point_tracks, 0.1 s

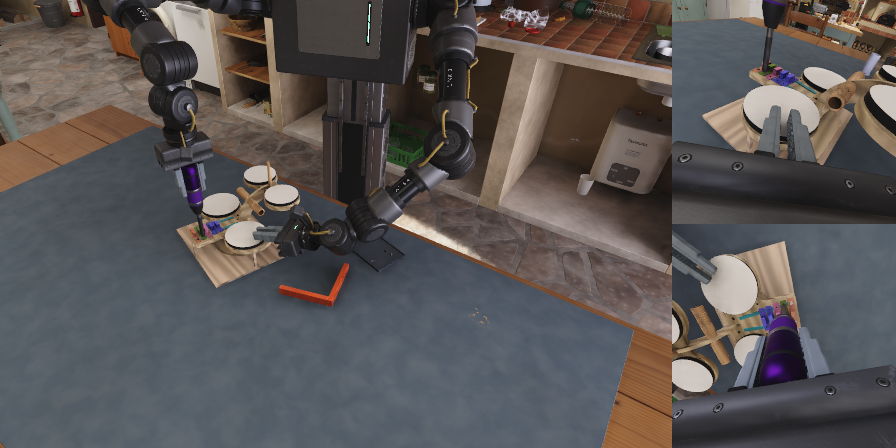R -331 -84 1080, -1 79 62, -82 35 -46, 35. L -186 23 1151, -92 -4 39, 34 -58 74, 10. Camera 823, 0 -78 -62
0: (181.1, 140.0, 1.006)
1: (202.6, 182.9, 1.092)
2: (179.9, 190.5, 1.067)
10: (302.7, 234.6, 1.103)
11: (261.9, 228.7, 1.162)
12: (256.3, 235.9, 1.140)

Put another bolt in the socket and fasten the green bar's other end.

0: (181.6, 142.7, 1.009)
1: (201.0, 185.9, 1.094)
2: (182.5, 192.1, 1.073)
10: (302.8, 235.3, 1.104)
11: (262.2, 229.8, 1.163)
12: (256.7, 237.0, 1.141)
